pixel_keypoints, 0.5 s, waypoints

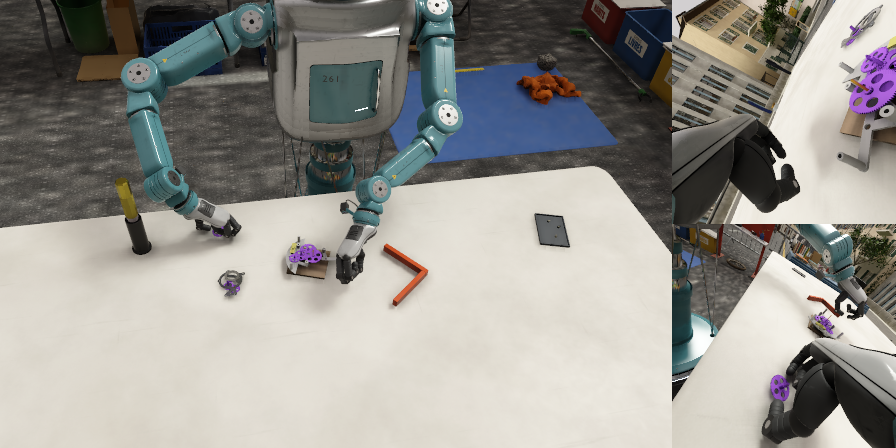R -308 24 1504, -4 55 83, 98 20 -9, 26, tips 16 19 107, 16 75 107, 6 43 74. L 38 137 1355, 8 94 33, 50 -33 80, 4, tips 18 -33 106, 18 -61 108, 7 -43 74. Base. Camera 1876, 4 -69 -72

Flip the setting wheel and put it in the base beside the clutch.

R377474502377511502390515502t500503500i501497500m500500499 L511514500518580502512589498t500500500i500500500m499500499 B500500500
